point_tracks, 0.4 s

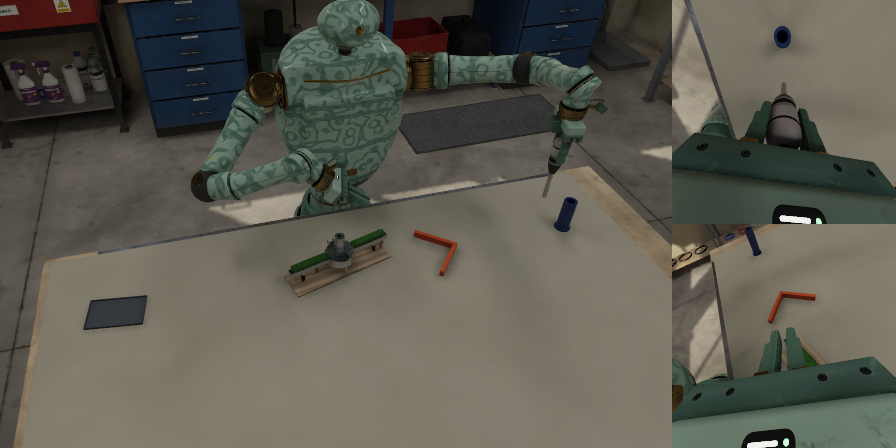R 79 -63 1531, 83 42 38, 0 67 -75, 9. L 603 -189 1524, 0 75 67, -1 67 -75, 36. Base. Camera 1159, 0 -75 -66
0: (327.3, 180.0, 1.486)
1: (363.8, 196.4, 1.542)
2: (364.2, 203.1, 1.520)
10: (569.7, 114.6, 1.444)
11: (560.3, 159.3, 1.503)
12: (554.3, 147.5, 1.545)
base: (0.000, 0.000, 0.000)

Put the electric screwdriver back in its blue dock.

0: (327.3, 180.0, 1.486)
1: (363.7, 196.3, 1.542)
2: (364.1, 203.1, 1.520)
10: (597.8, 110.2, 1.463)
11: (589.0, 153.4, 1.526)
12: (579.7, 144.1, 1.560)
